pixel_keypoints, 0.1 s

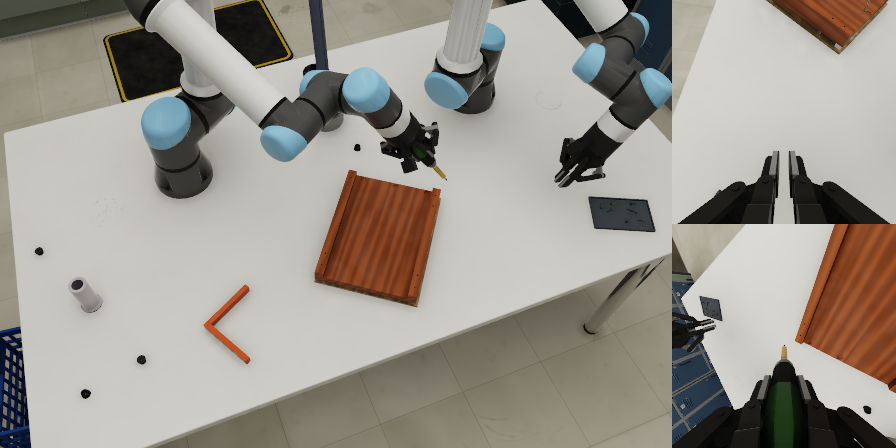R 188 -160 1295, 49 31 81, -87 28 42, 28. L 548 -112 1403, -41 63 66, -46 -77 45, 10. Camera 1228, 0 -55 -83

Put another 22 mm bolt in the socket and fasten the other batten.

R555334491575376501566381489 L780382489745429496753442496
